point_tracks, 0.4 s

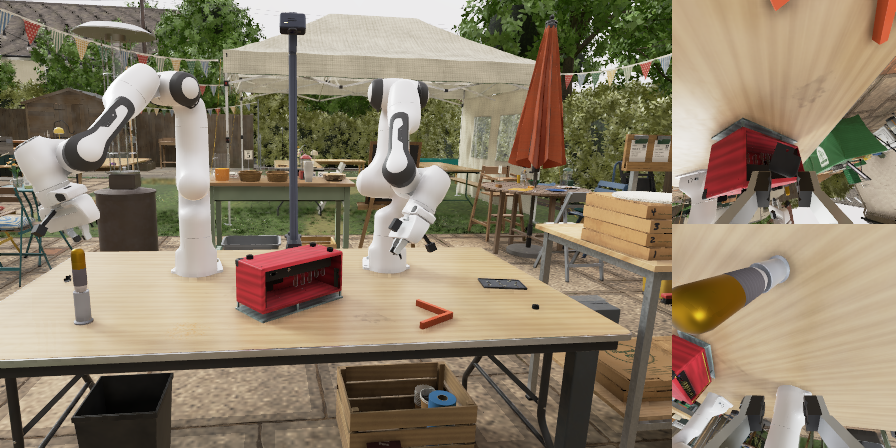R -719 36 1307, 33 89 32, -87 16 47, 32. L 182 78 1409, -53 85 -10, 18 0 -98, 21. Camera 1281, 2 -98 -19
0: (57.7, 197.2, 1.268)
1: (85.7, 234.3, 1.295)
2: (74.4, 237.0, 1.319)
10: (414.8, 215.5, 1.420)
11: (396.8, 249.1, 1.388)
12: (392.7, 248.4, 1.429)

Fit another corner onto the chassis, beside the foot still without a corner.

0: (59.5, 191.6, 1.351)
1: (81.6, 228.8, 1.375)
2: (69.5, 230.5, 1.395)
10: (396.3, 210.7, 1.442)
11: (375.5, 241.9, 1.410)
12: (368.1, 237.8, 1.442)
